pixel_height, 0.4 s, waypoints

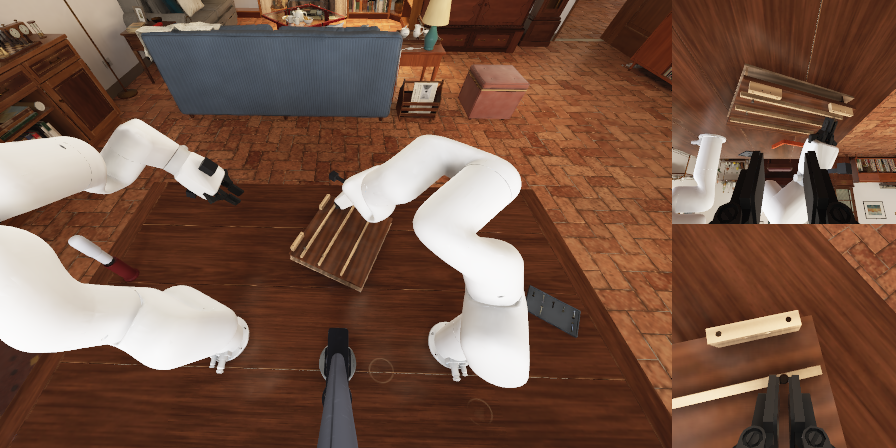R 17 724 631, -43 83 36, 63 -2 78, 7. L -312 549 510, 64 77 -2, 3 0 100, 30. Camera 799, 0 81 59, 100 0 0

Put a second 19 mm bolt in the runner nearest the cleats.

R339201074500501499510 L232193250500500500500
